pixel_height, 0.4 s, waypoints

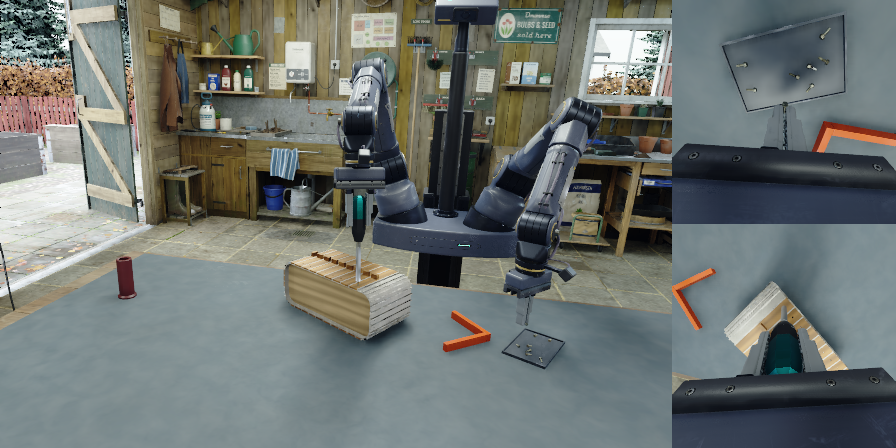R 61 289 1043, 3 99 -16, -99 0 -15, 31. L 457 510 1011, 0 100 0, -85 0 -53, 2. Base. Camera 567, 1 28 96, 100 -3 0

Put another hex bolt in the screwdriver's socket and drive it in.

R358220276500500500469 L508310073500432498498 B500500500
